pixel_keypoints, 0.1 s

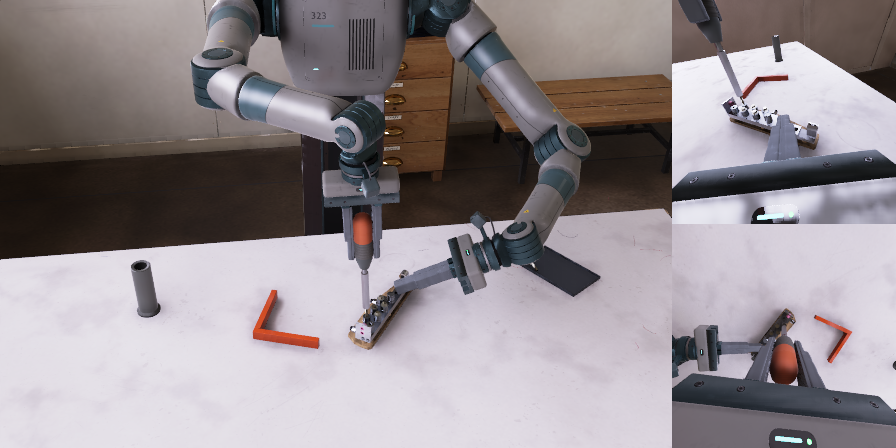R 51 48 1384, 6 80 60, -100 7 0, 35. L 134 128 1552, -92 35 20, -4 -57 82, 0. Base. Camera 1032, -1 -82 -57

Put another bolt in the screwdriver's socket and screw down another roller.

R532457500543537500519538499 L619564502563588502564598502 B500500500
